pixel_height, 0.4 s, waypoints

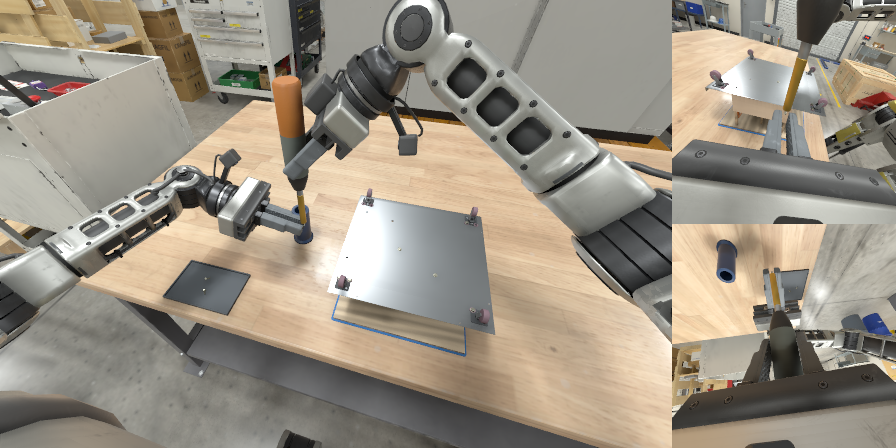R -57 219 338, -68 73 5, -7 -1 -100, 34. L -70 355 341, 94 24 -22, -23 0 -97, 8. Base. Head 16 46. Camera 508, 0 72 70, 100 0 0

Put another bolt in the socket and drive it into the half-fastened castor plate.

R295157293500500500466 L294224153500500500505 B500500500 E501500
